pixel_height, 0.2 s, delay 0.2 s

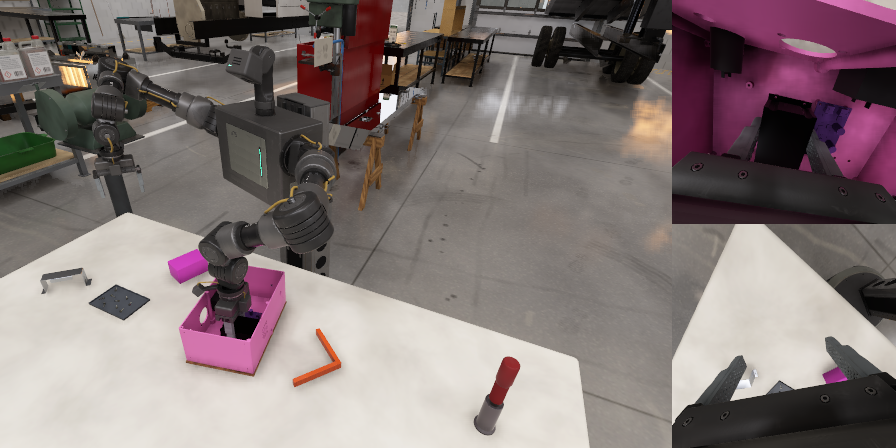R -710 615 1161, 0 100 0, 90 0 44, 110. L -240 795 730, 0 100 0, 19 0 98, 58. Base. Camera 838, 2 53 85, 100 -4 0

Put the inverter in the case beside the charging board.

R122190222 L236326041500500500515 B500500500
